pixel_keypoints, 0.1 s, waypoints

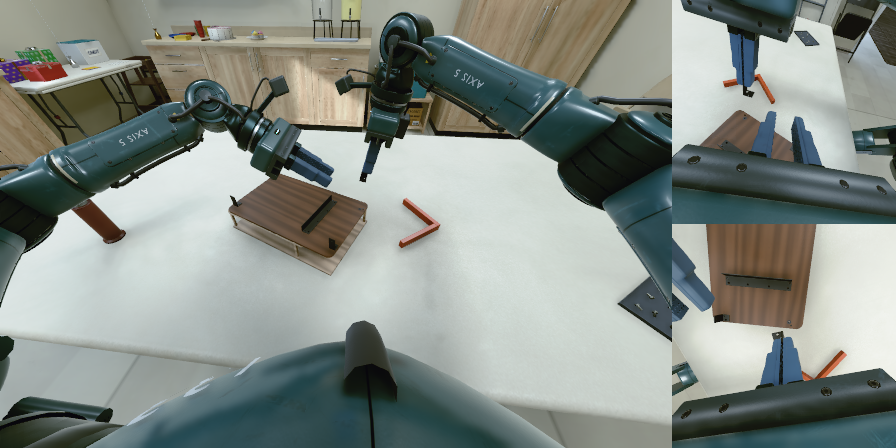R 69 -122 474, -16 68 71, 20 -69 70, 1. L -20 -91 418, 84 44 32, -10 70 -71, 22. Base. Head 6 45. Camera 442, 0 -71 -71

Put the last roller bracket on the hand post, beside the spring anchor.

R537361603527443584531433587 L428372501487435500490417500 B499501500 E501501
